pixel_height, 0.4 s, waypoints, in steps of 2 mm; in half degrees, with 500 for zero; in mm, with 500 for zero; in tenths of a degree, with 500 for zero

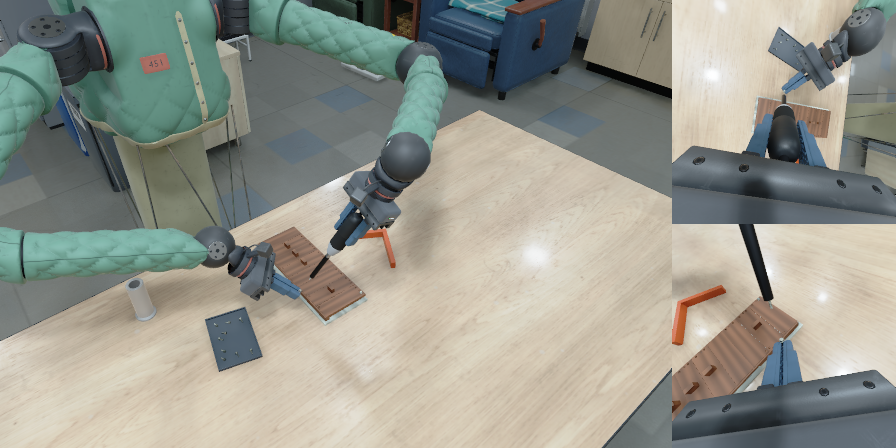R -116 861 778, 75 66 -2, -3 1 -100, 2. L 4 682 774, -51 86 2, -51 -32 80, 32. Base. Camera 1693, -2 65 76, 100 2 0

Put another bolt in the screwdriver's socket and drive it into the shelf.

R293291416500500500499 L342233503524459498468 B500500500
